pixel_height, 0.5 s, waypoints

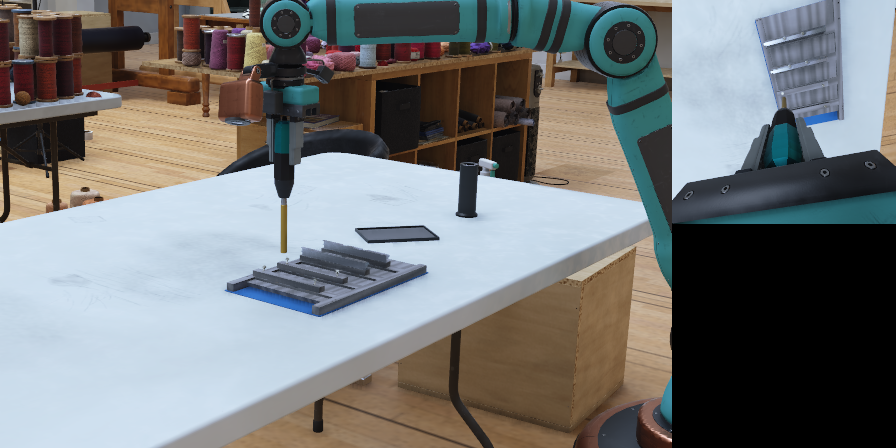R -77 356 1837, 1 100 0, 80 -1 -60, 33. Base. Camera 572, 1 25 97, 100 -2 0

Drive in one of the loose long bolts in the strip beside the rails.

R287158210500500500490 B500500500
